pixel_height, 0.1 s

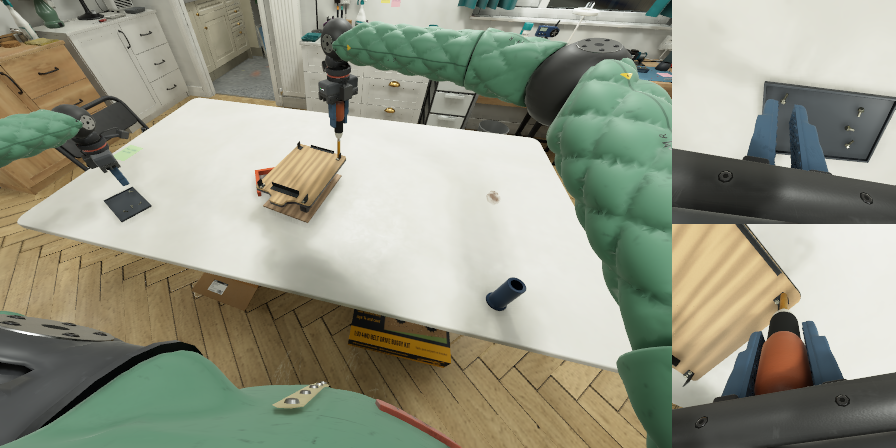R 10 376 747, 2 100 -2, 79 0 62, 34. L -730 543 653, -1 100 0, 70 0 -71, 13. Camera 597, 0 76 65, 100 0 0

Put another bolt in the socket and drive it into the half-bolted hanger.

R338120221500500499466 L122179054
